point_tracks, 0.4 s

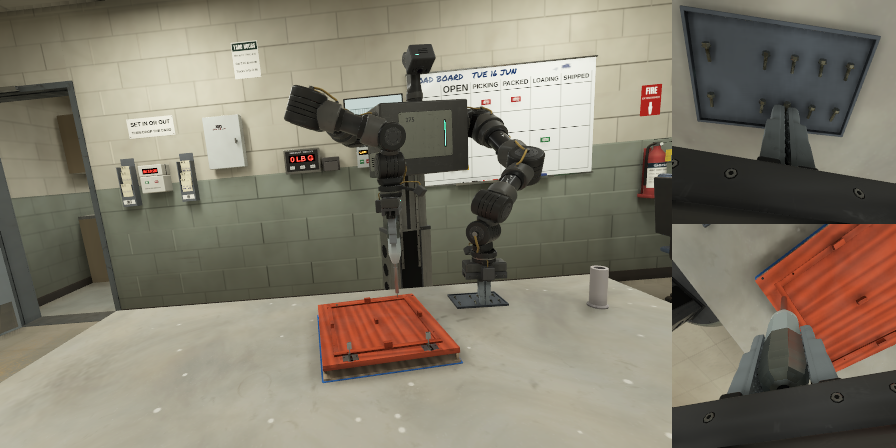R 168 40 912, 9 98 16, -27 18 -95, 34. L 439 225 931, 9 98 16, 99 -6 -15, 2. Base. Camera 428, -9 -98 -16
0: (390.2, 195.6, 0.892)
1: (393.8, 234.8, 0.937)
2: (392.0, 238.9, 0.886)
10: (482.7, 260.1, 0.911)
11: (487.2, 299.0, 0.929)
12: (479.3, 299.2, 0.933)
base: (0.000, 0.000, 0.000)

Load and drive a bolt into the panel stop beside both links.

0: (390.3, 196.2, 0.893)
1: (393.7, 235.7, 0.934)
2: (392.3, 239.1, 0.892)
10: (482.8, 260.4, 0.912)
11: (487.5, 299.3, 0.930)
12: (479.1, 299.5, 0.933)
